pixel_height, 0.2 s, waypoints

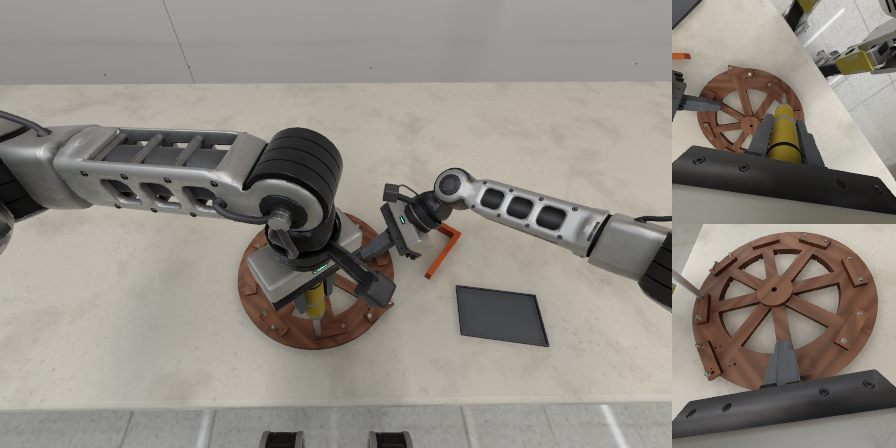R 65 522 321, -66 73 -15, -23 -1 97, 0. L -30 372 165, 0 100 0, -80 0 -60, 30. Base. Head 0 53. Camera 548, 0 80 60, 100 0 0

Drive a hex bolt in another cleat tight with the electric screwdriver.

R367256015499500498500 L312296168500500500490 B500500500 E500500
